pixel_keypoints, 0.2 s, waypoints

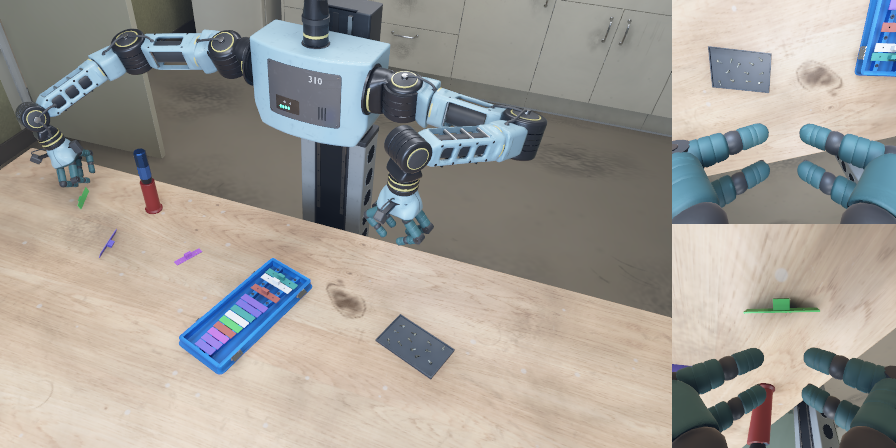R -693 -118 1481, 32 69 65, -6 -67 74, 30, tips 19 -23 109, 19 23 109, -19 23 109, -19 -23 109. L 123 29 1103, -3 74 67, -82 -40 41, 23, tips 19 20 109, 19 -20 109, -19 -20 109, -19 20 109. Base. Camera 987, 3 -74 -67

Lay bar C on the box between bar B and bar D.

R227397512253453514257440510t500500500i500500500m500500500r500500500 L564452500550514499566525501t500500500i500500500m500500500r500500499 B500499500
